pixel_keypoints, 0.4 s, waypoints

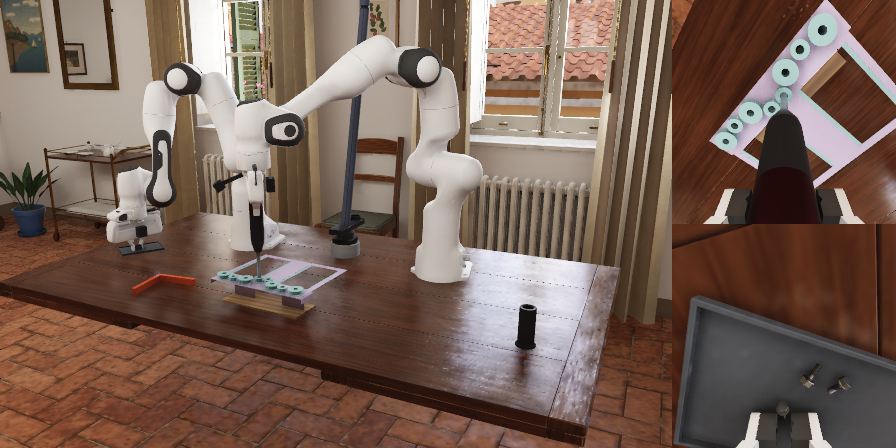R -714 80 2190, 1 96 27, 67 -21 72, 8. L -214 -42 1630, 2 96 26, -17 -26 95, 37. Camera 669, -1 -96 -27

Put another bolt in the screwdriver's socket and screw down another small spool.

R298484500299533502304531498 L417410500419473497420479503
